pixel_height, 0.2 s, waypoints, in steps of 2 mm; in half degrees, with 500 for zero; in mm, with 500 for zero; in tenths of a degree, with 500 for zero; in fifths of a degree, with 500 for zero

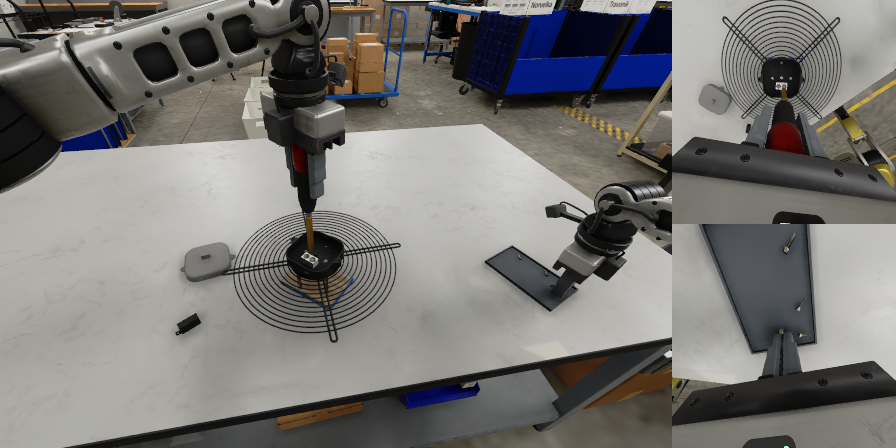R 443 466 358, 0 100 -1, 84 0 54, 2. L -44 233 372, 0 100 0, 70 0 -71, 35. Base. Head 0 40. Camera 1245, 0 64 77, 100 0 0

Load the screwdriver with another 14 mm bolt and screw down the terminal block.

R560288389500500500507 L306182507500500500490 B500500500 E495500
